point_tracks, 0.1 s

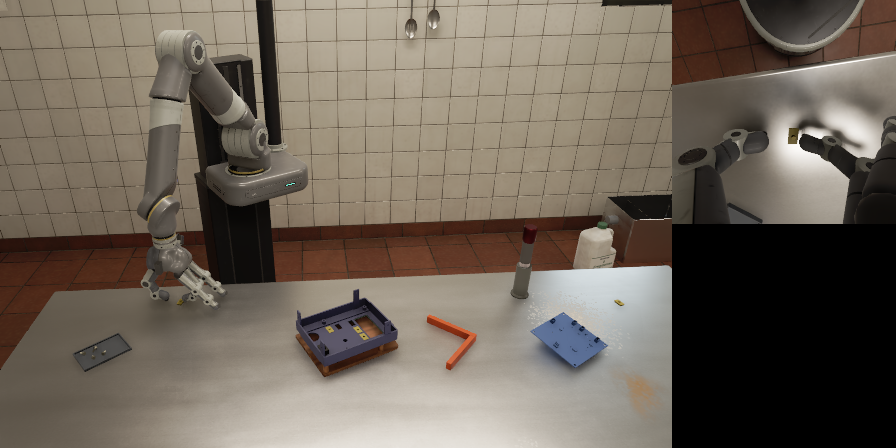R -438 206 1486, 2 89 46, 99 5 -14, 36, tips 0 -31 157, 30 124 157, 0 29 160, -30 125 157. Base. Camera 883, -2 -88 -47
0: (168.0, 260.9, 1.431)
1: (165.3, 297.6, 1.490)
2: (184.8, 299.1, 1.482)
3: (0.000, -0.031, 0.157)
4: (0.030, 0.124, 0.157)
5: (0.000, 0.029, 0.160)
6: (-0.030, 0.125, 0.157)
base: (0.000, 0.000, 0.000)

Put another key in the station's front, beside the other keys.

0: (167.3, 258.9, 1.428)
1: (164.6, 295.8, 1.488)
2: (184.2, 297.2, 1.480)
3: (0.000, -0.030, 0.158)
